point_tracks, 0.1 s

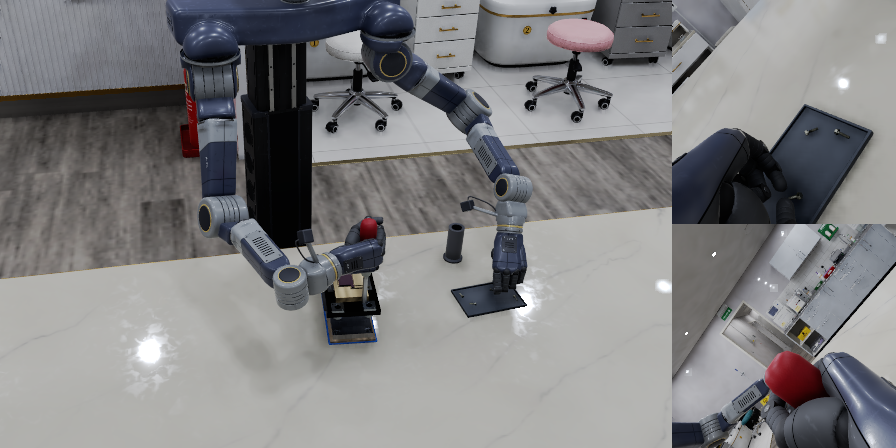R 80 -1 1589, 29 -60 74, 95 11 -28, 0, tips 35 63 103, 20 36 71, 5 36 68, -9 32 63, -22 31 60. L 375 152 1796, -2 83 56, 12 -56 82, 0, tips 17 -36 106, 19 -58 108, 6 -43 75, -10 -40 66, -22 -39 59. Base. Camera 1149, 2 -82 -57
0: (358.3, 259.3, 1.500)
1: (369.1, 221.8, 1.592)
2: (378.5, 222.9, 1.587)
3: (0.035, 0.063, 0.103)
4: (0.020, 0.036, 0.071)
5: (0.005, 0.036, 0.068)
6: (-0.009, 0.032, 0.063)
7: (-0.022, 0.031, 0.060)
10: (502.9, 246.5, 1.728)
11: (495.1, 285.2, 1.804)
12: (495.5, 290.6, 1.788)
13: (0.017, -0.036, 0.106)
14: (0.019, -0.058, 0.108)
15: (0.006, -0.043, 0.075)
16: (-0.010, -0.040, 0.066)
17: (-0.022, -0.039, 0.059)
base: (0.000, 0.000, 0.000)

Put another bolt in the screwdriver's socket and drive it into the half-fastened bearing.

0: (358.4, 263.2, 1.505)
1: (369.2, 224.4, 1.595)
2: (378.5, 225.6, 1.590)
3: (0.034, 0.065, 0.102)
4: (0.022, 0.046, 0.055)
5: (0.005, 0.045, 0.057)
6: (-0.010, 0.043, 0.054)
7: (-0.021, 0.040, 0.049)
10: (502.3, 249.1, 1.732)
11: (494.5, 287.6, 1.808)
12: (495.0, 293.0, 1.791)
13: (0.017, -0.036, 0.105)
14: (0.018, -0.058, 0.107)
17: (-0.021, -0.039, 0.059)
